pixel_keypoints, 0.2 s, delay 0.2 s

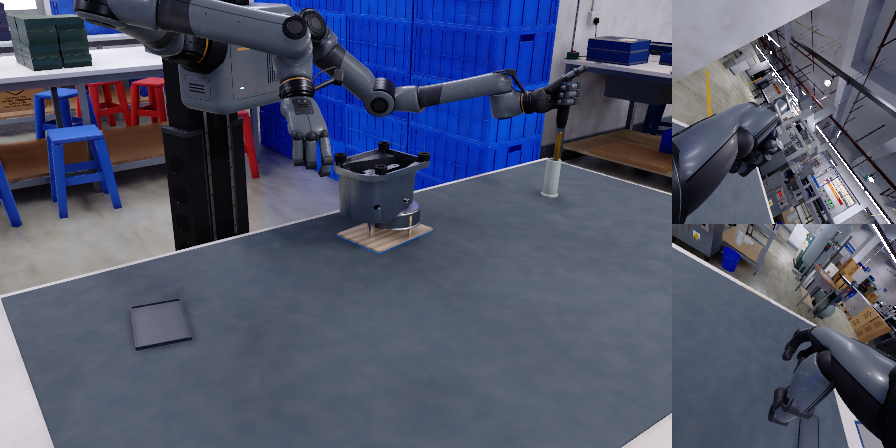R -40 -93 1127, 0 92 38, 24 37 -90, 27, tips 17 16 108, 27 76 109, 6 44 75, -13 40 67. L 634 -349 1601, 32 12 -94, -93 19 -30, 0, tips 67 -95 79, 24 -33 67, 6 -30 60, -12 -28 54. Base. Camera 613, 0 -92 -39

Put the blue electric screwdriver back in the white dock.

R476324500473415502480429498t500500500i500500500m500500500r500500500 L710309504737305504743304504t500500500i500498496m500497498r500498496 B500500500
